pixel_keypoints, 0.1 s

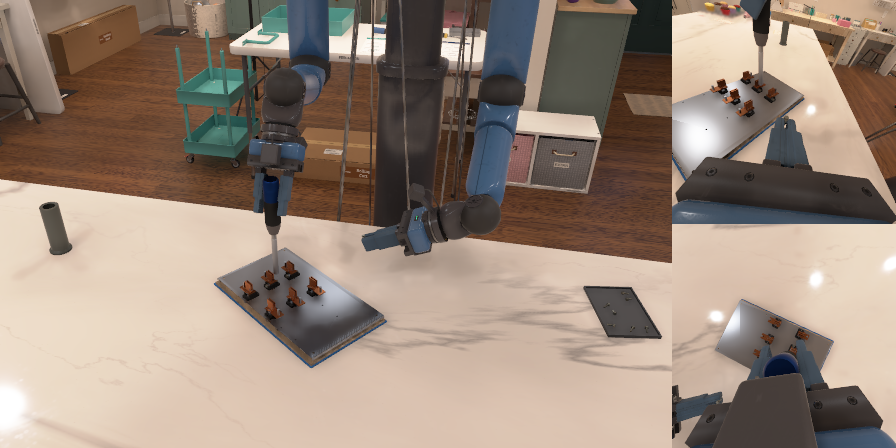R -122 -29 1112, -12 99 2, -97 -12 20, 35. L 68 36 1193, -89 24 39, 23 -50 83, 3. Camera 747, 0 -85 -52

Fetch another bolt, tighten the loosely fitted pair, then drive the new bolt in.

R449357488446455491435452485 L589504500534520502532531498
